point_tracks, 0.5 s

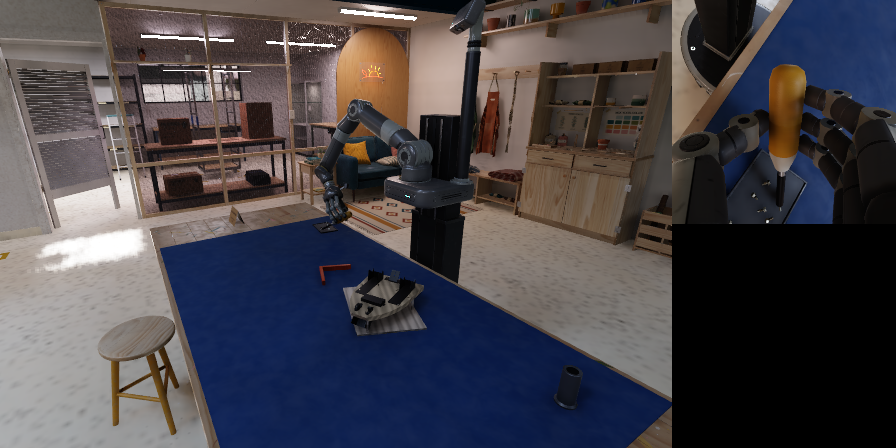R 32 -38 1931, 35 90 -26, -54 -3 -84, 28, tips 0 -26 175, 30 26 178, 0 26 178, -30 25 178. Base. Camera 690, -2 -94 -33
0: (333.1, 195.7, 1.962)
1: (343.5, 216.0, 1.951)
2: (338.7, 215.6, 1.911)
3: (0.000, -0.026, 0.175)
4: (0.030, 0.026, 0.178)
5: (0.000, 0.026, 0.178)
6: (-0.030, 0.025, 0.178)
base: (0.000, 0.000, 0.000)

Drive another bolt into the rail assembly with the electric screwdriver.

0: (330.7, 195.6, 1.967)
1: (340.3, 215.8, 1.950)
2: (337.0, 215.4, 1.922)
3: (0.000, -0.003, 0.165)
4: (0.030, 0.014, 0.174)
5: (0.000, 0.014, 0.174)
6: (-0.030, 0.012, 0.174)
